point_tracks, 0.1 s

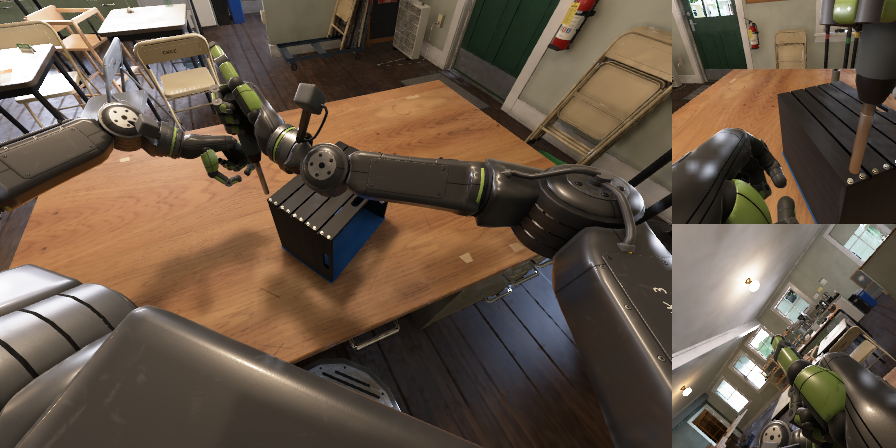R -208 -175 364, -99 -1 -12, -5 -90 44, 0, tips 65 96 80, 22 34 63, 6 32 59, -12 29 54, -28 41 70. L -204 -101 566, 49 71 51, -63 69 -35, 2, tips 18 -34 106, 18 -59 108, 7 -43 74, -10 -40 66, -21 -39 59. Base. Camera 611, 0 -59 -81
0: (275.9, 107.5, 0.379)
1: (190.2, 107.0, 0.360)
2: (193.0, 97.6, 0.369)
3: (0.065, 0.096, 0.080)
4: (0.022, 0.034, 0.063)
5: (0.006, 0.032, 0.059)
6: (-0.012, 0.029, 0.054)
7: (-0.028, 0.041, 0.070)
10: (204.9, 130.8, 0.506)
11: (241.1, 181.5, 0.562)
12: (248.5, 175.4, 0.570)
13: (0.018, -0.034, 0.106)
14: (0.018, -0.059, 0.108)
15: (0.007, -0.043, 0.074)
16: (-0.010, -0.040, 0.066)
17: (-0.021, -0.039, 0.059)
base: (0.000, 0.000, 0.000)

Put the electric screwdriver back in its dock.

0: (274.9, 100.3, 0.371)
1: (187.4, 100.2, 0.353)
2: (190.3, 90.8, 0.362)
3: (0.064, 0.095, 0.080)
4: (0.022, 0.036, 0.062)
5: (0.005, 0.035, 0.056)
6: (-0.012, 0.032, 0.050)
7: (-0.028, 0.041, 0.068)
10: (205.0, 130.9, 0.506)
11: (241.1, 181.6, 0.562)
12: (248.6, 175.5, 0.570)
14: (0.018, -0.060, 0.108)
15: (0.006, -0.043, 0.074)
